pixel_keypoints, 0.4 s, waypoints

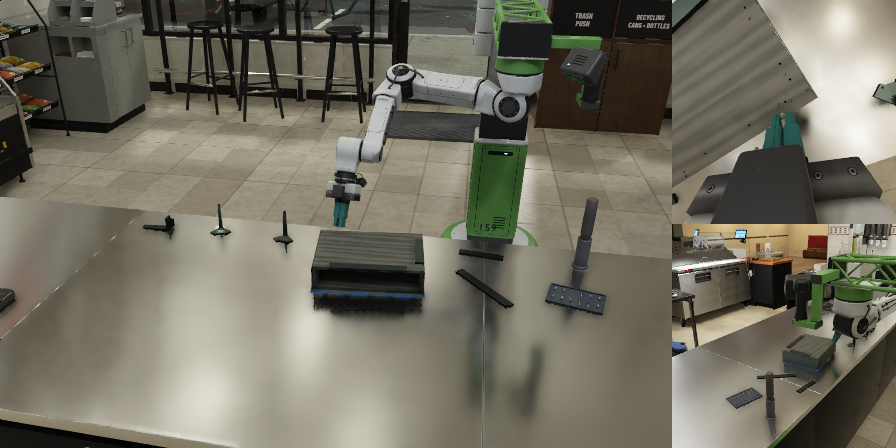R 11 -3 1919, -13 99 7, -88 -15 45, 6. Base. Camera 965, -1 -89 -45

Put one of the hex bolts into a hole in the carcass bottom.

R508441501504499502500498500 B500500500
